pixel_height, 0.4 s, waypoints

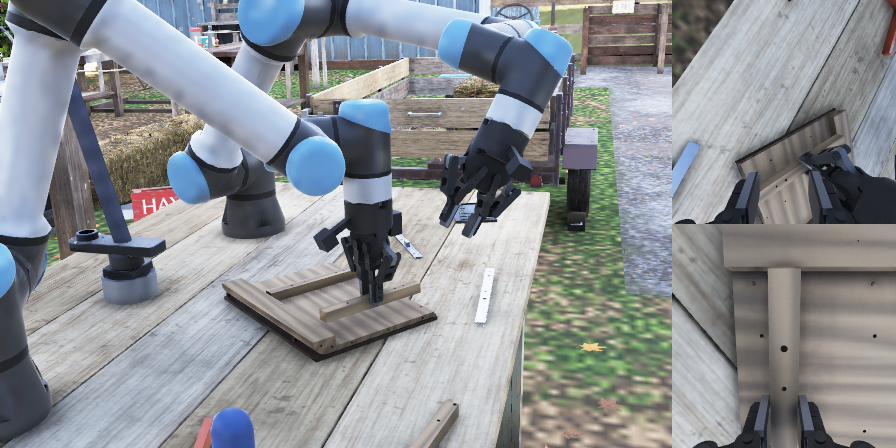R 35 453 1110, 0 100 0, -56 0 83, 18. L 176 334 1083, -48 86 -17, -83 -51 -24, 36. Camera 524, -1 30 96, 100 5 0

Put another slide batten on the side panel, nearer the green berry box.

R377297058500500500483 L460216190500500500500
